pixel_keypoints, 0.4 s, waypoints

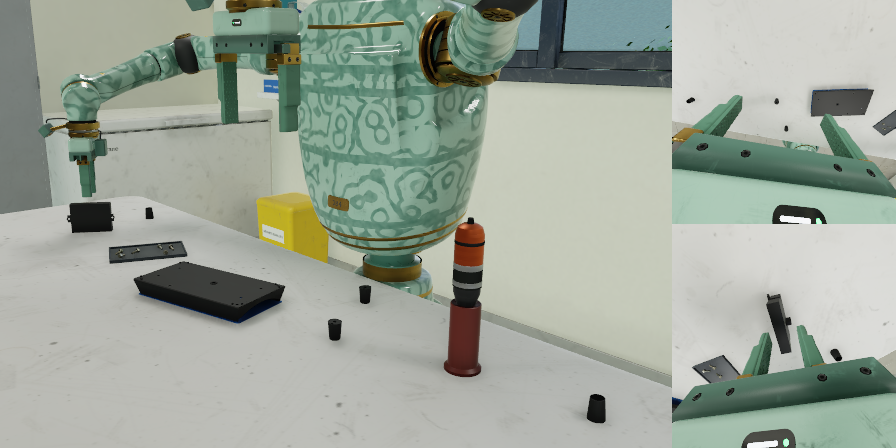R -557 -77 1469, -1 97 25, -16 -25 95, 36. L -93 -127 774, 0 97 26, -66 -19 72, 110. Base. Camera 395, 0 -97 -25

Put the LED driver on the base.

R250393502 L418181500392334500454346500 B500500500
